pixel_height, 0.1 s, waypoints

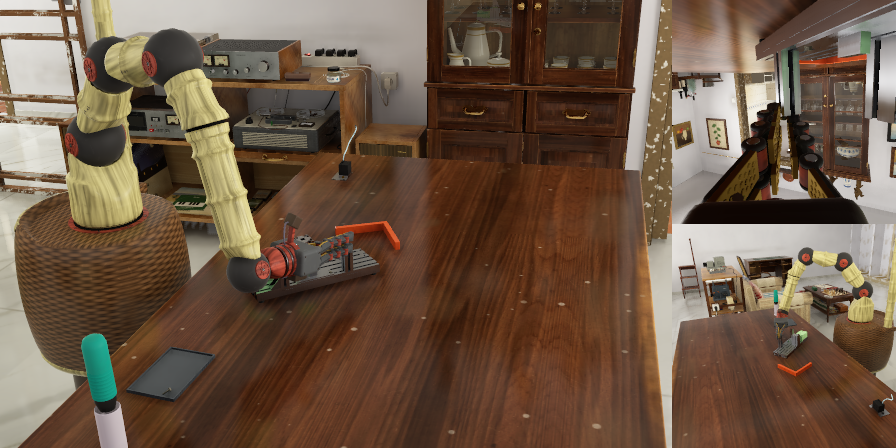R -15 710 1569, 64 15 75, -76 -1 65, 6. Base. Camera 809, -2 39 92, 100 4 0

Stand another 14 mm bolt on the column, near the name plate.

R341241100499500500498 B500500500
